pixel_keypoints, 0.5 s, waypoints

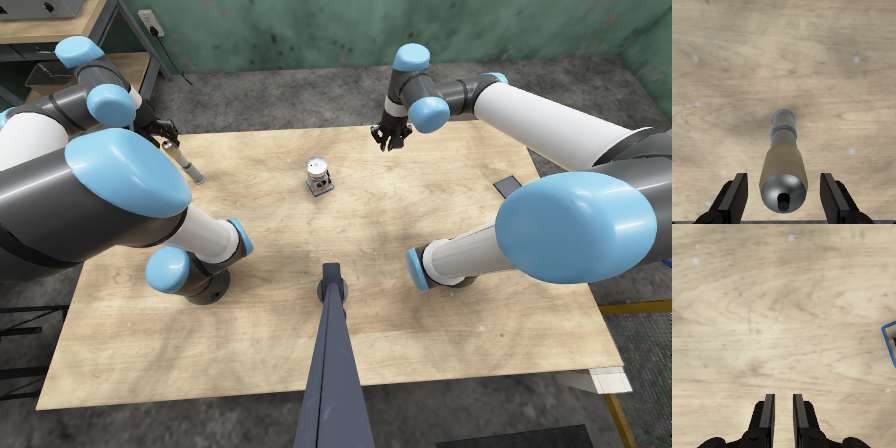R 169 -263 810, -1 39 92, -100 6 -3, 14. L -547 -260 780, -1 37 93, -100 6 -3, 55. Camera 839, 0 -38 -92

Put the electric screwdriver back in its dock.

R558337500 L285308424305360435331358435
